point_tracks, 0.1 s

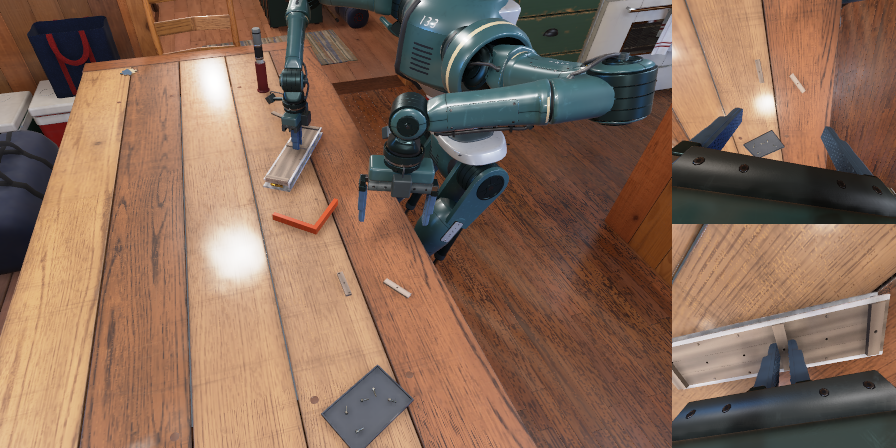R -121 -252 1390, 0 72 69, 27 -66 70, 13. L 110 -16 847, -3 75 66, 100 6 -2, 110. Base. Camera 822, 0 -72 -69
0: (293.7, 108.0, 1.307)
1: (294.5, 145.5, 1.378)
2: (298.0, 139.8, 1.402)
10: (401.0, 161.9, 0.768)
11: (426.7, 216.9, 0.846)
12: (358.6, 212.7, 0.848)
base: (0.000, 0.000, 0.000)

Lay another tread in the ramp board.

0: (293.8, 108.4, 1.308)
1: (294.7, 145.5, 1.381)
2: (297.8, 140.4, 1.401)
10: (405.4, 178.8, 0.782)
11: (429.3, 225.6, 0.871)
12: (364.7, 232.2, 0.853)
